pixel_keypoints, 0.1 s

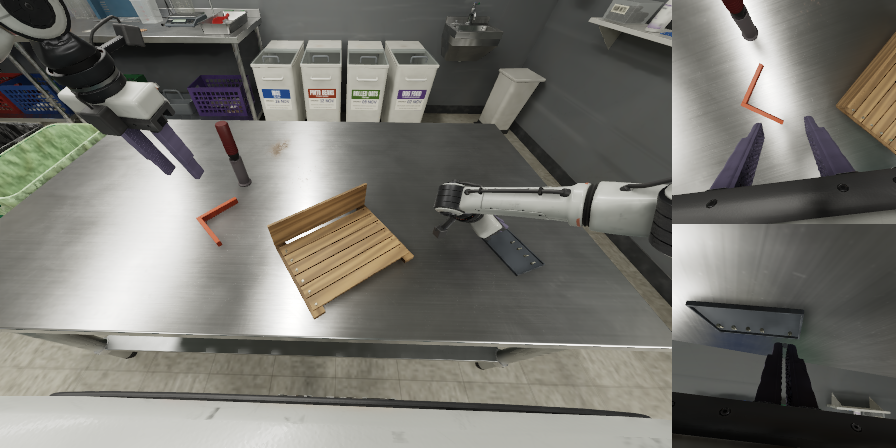R 460 3 629, 81 22 55, -21 -77 61, 6. L -316 -113 459, 5 46 89, 98 15 -13, 56. Base. Head 2 51. Camera 540, 0 -63 -78

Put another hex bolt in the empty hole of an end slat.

R632466480649496498646488490 L296340500 B500500500 E500500
